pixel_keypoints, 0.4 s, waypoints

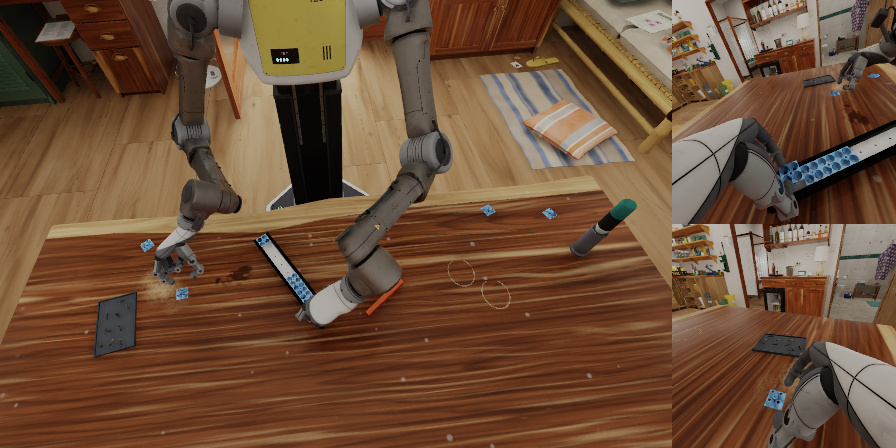R -403 148 917, 18 91 37, -97 23 -10, 24, tips 15 22 122, 17 78 124, 7 47 80, -11 43 71. L -50 200 843, -19 32 93, 79 -51 34, 11, tips 17 -32 123, 18 -69 124, 7 -48 72, -11 -45 64. Base. Camera 869, -2 -56 -83

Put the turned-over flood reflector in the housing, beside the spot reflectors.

R331521500355580500341584500t501500500i500500500m500500499r500500500 L486614508482619505476626509t498496499i501503499m500500500r500501501 B500500500
